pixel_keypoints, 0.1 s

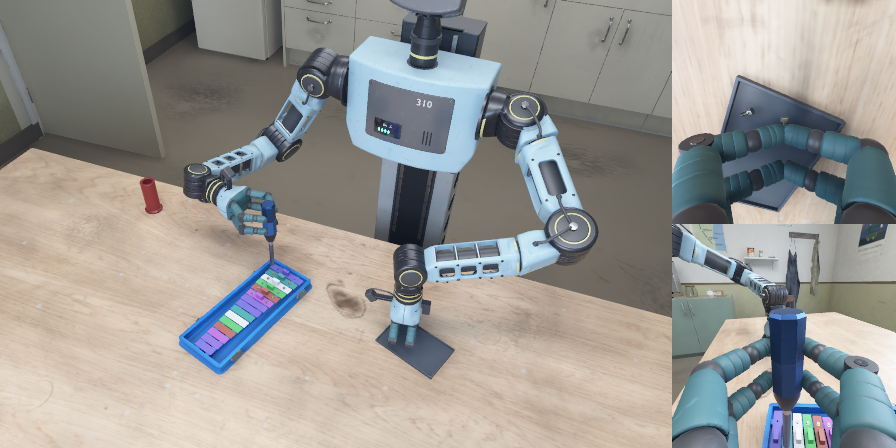R -152 -10 1195, 82 42 -38, -56 54 -63, 20, tips 19 -17 128, 19 20 131, -19 20 131, -19 -17 129. L 156 250 1199, 4 75 66, 29 -64 71, 0, tips 19 5 108, 19 -5 108, -19 -5 109, -19 6 109. Base. Camera 987, 3 -74 -67

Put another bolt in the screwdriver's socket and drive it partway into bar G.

R392460500435487496428496504t500521490i500462477m500462478r500534480 L570607496569653498567667494t500496497i500507495m500508494r500492494 B500500500
